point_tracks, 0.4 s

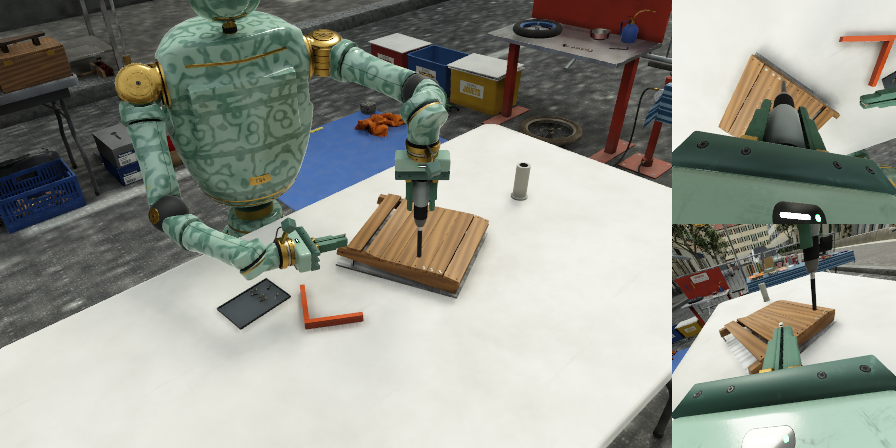R 12 39 1266, 92 -18 36, 40 50 -77, 2. L 184 -43 1203, 6 82 57, -99 -2 13, 36. Base. Camera 893, -6 -82 -57
0: (290.3, 250.2, 1.223)
1: (338.1, 237.4, 1.275)
2: (342.0, 242.5, 1.258)
10: (421.5, 153.7, 1.135)
11: (406.8, 203.0, 1.207)
12: (433.0, 203.3, 1.200)
base: (0.000, 0.000, 0.000)

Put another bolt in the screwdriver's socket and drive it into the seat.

0: (290.1, 250.2, 1.223)
1: (338.2, 237.6, 1.274)
2: (341.7, 242.2, 1.259)
10: (385.3, 133.8, 1.113)
11: (374.8, 185.1, 1.184)
12: (396.6, 185.4, 1.178)
